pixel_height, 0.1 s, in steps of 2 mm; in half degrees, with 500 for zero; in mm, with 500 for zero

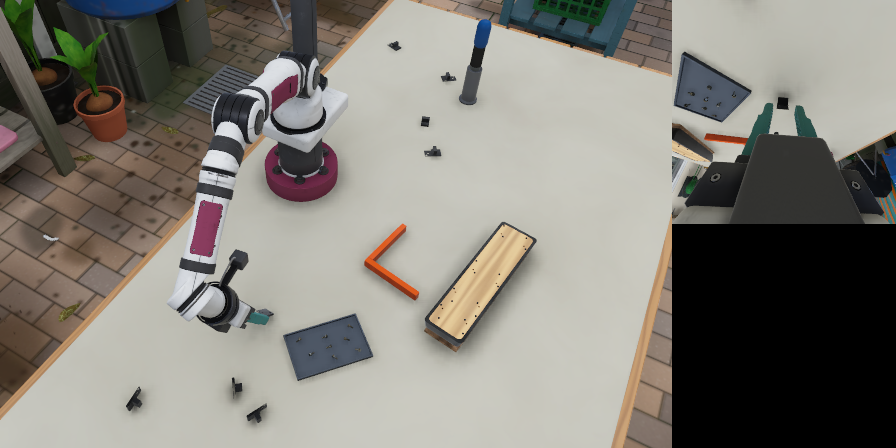R -149 956 558, 25 88 40, -84 0 54, 32. Camera 1764, 0 78 63, 100 -1 0

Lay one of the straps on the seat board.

R255314401
